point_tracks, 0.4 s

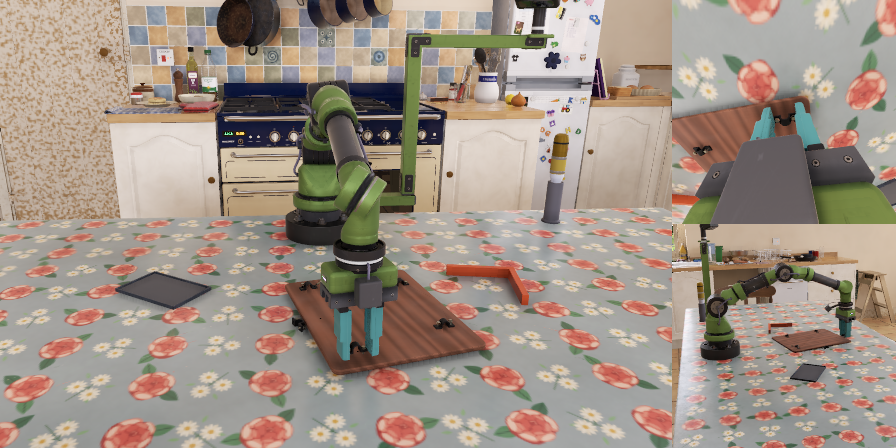R 30 171 766, 0 96 28, -95 8 -29, 32. Camera 433, 1 -95 -31
0: (358.1, 264.6, 0.732)
1: (374.0, 342.1, 0.774)
2: (339.2, 347.6, 0.759)

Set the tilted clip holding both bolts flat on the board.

0: (354.9, 263.3, 0.742)
1: (367.6, 340.3, 0.782)
2: (339.6, 344.7, 0.770)
